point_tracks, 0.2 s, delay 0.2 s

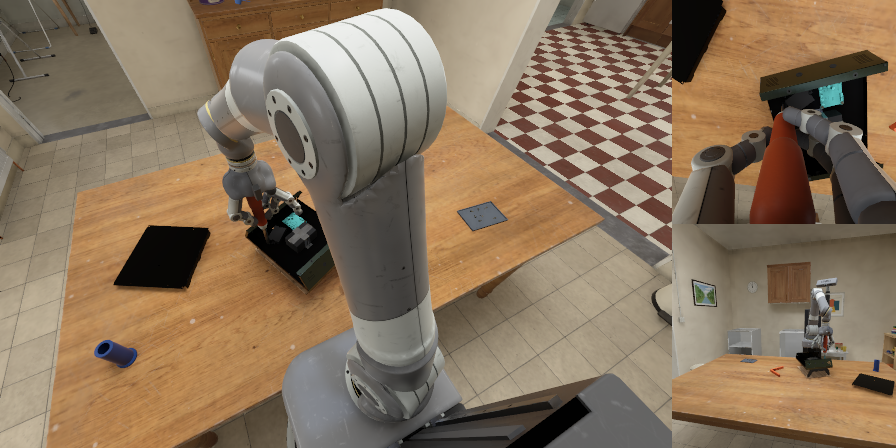R -198 -20 732, 0 62 79, 85 -42 33, 18, tips 0 -22 175, 30 7 178, 0 19 177, -30 94 176. Base. Camera 774, 0 -62 -79
0: (248.7, 181.7, 0.638)
1: (252.9, 218.2, 0.726)
2: (266.5, 212.3, 0.738)
3: (0.000, -0.022, 0.175)
4: (0.030, 0.007, 0.178)
5: (0.000, 0.019, 0.177)
6: (-0.030, 0.094, 0.176)
base: (0.000, 0.000, 0.000)

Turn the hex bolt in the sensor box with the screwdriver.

0: (249.3, 180.8, 0.638)
1: (256.9, 217.0, 0.727)
2: (263.9, 211.9, 0.738)
3: (0.000, 0.002, 0.165)
4: (0.030, -0.005, 0.172)
5: (0.000, -0.006, 0.166)
